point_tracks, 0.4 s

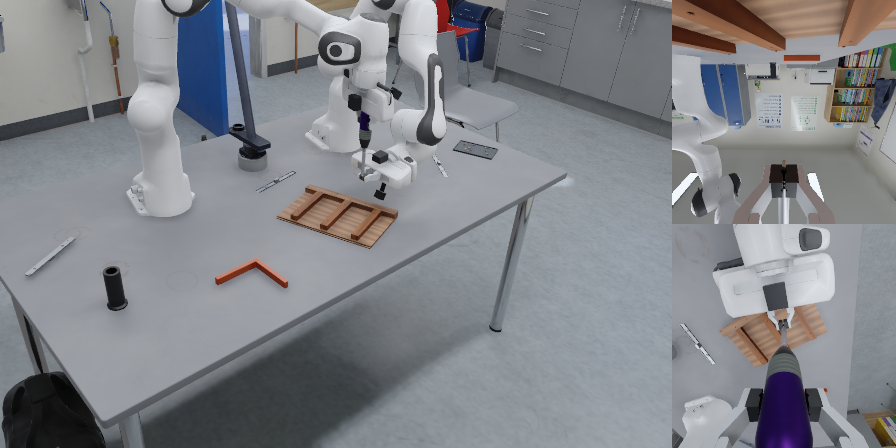R 83 -282 1703, -4 84 54, 52 47 -71, 35. L 84 -138 1802, -75 40 -53, 67 43 -61, 2. Camera 986, 4 -84 -54
0: (367.8, 78.5, 1.639)
1: (359.5, 117.2, 1.723)
2: (370.7, 124.3, 1.683)
10: (392.4, 161.5, 1.866)
11: (366.4, 177.3, 1.796)
12: (361.1, 174.4, 1.809)

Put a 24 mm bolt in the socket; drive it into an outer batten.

0: (367.8, 78.9, 1.639)
1: (362.7, 119.8, 1.710)
2: (367.4, 122.2, 1.697)
10: (392.4, 161.4, 1.866)
11: (366.5, 177.2, 1.795)
12: (361.1, 174.3, 1.809)
